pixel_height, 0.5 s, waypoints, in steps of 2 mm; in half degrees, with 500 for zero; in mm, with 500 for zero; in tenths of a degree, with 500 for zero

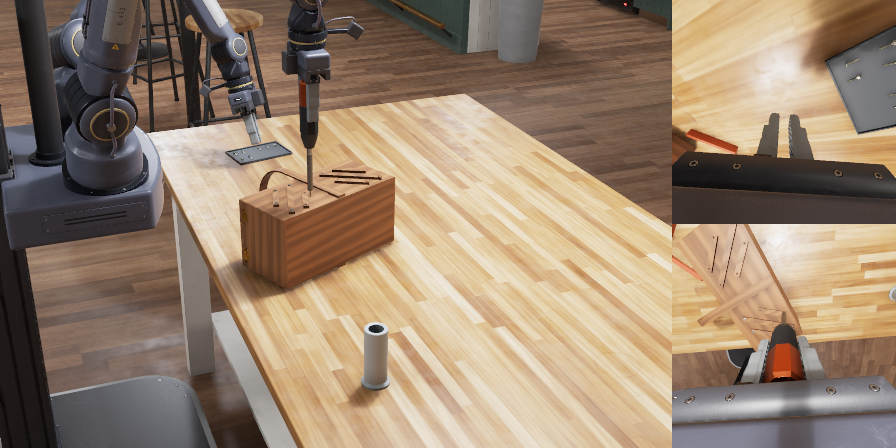R -53 570 1644, 0 100 0, 33 0 -94, 32. L -203 826 2183, 26 94 -22, 13 19 97, 11. Base. Camera 1673, 0 44 90, 100 1 0

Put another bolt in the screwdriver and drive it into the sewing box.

R309110552500500500469 L252141409533579514500 B500500500
